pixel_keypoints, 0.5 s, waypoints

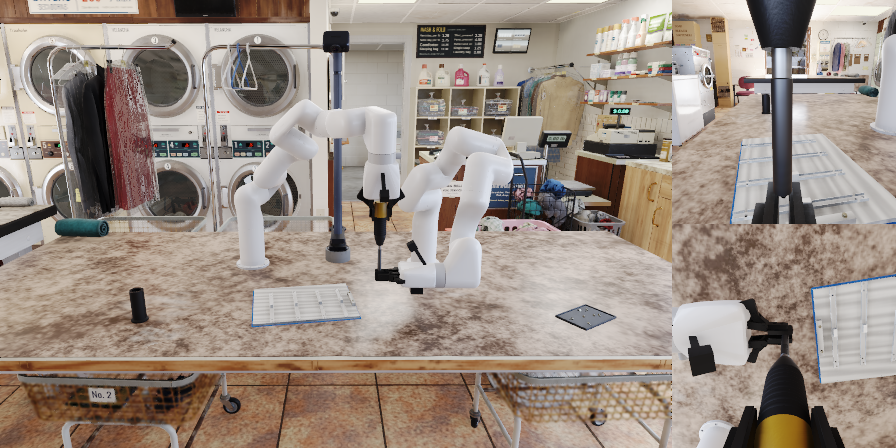R 128 -36 1302, 2 91 40, -100 2 1, 36. L 142 153 1358, -100 -1 3, 3 -27 96, 6. Camera 627, 0 -96 -27

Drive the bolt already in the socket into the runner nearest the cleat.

R544420500547480500539479500 L586575500546573497546576503
